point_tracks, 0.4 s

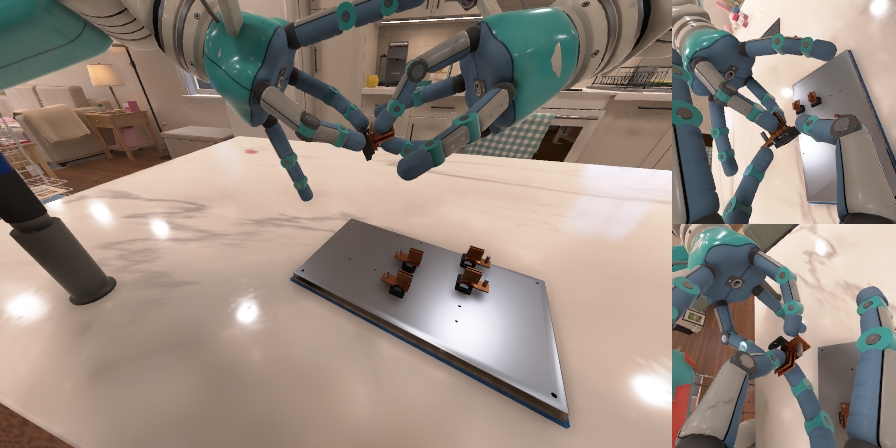R 51 -86 209, -88 34 32, 47 71 53, 2, tips 0 -8 124, 80 0 120, 0 8 123, -79 0 120. L 17 -88 208, 88 44 21, -16 67 -73, 32, tips 0 23 123, 95 0 110, 0 -23 123, -95 0 109. Base. Camera 256, 0 -83 -56
0: (541.2, 55.8, 0.171)
1: (385.7, 119.2, 0.203)
2: (393.7, 141.4, 0.215)
3: (0.000, -0.008, 0.124)
4: (0.080, 0.000, 0.120)
5: (0.000, 0.008, 0.123)
6: (-0.079, 0.000, 0.120)
10: (227.7, 51.5, 0.184)
11: (350.4, 139.1, 0.189)
12: (356.1, 118.8, 0.227)
13: (0.000, 0.023, 0.123)
14: (0.095, 0.000, 0.110)
15: (0.000, -0.023, 0.123)
16: (-0.095, 0.000, 0.109)
base: (0.000, 0.000, 0.000)

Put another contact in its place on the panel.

0: (541.9, 55.0, 0.171)
1: (387.3, 121.8, 0.203)
2: (394.5, 141.1, 0.215)
3: (0.000, -0.001, 0.119)
4: (0.079, 0.000, 0.120)
5: (0.000, -0.002, 0.118)
10: (180.0, 20.2, 0.175)
11: (308.6, 115.7, 0.182)
12: (321.9, 98.5, 0.221)
13: (0.000, 0.023, 0.124)
14: (0.096, 0.000, 0.109)
16: (-0.096, 0.000, 0.108)
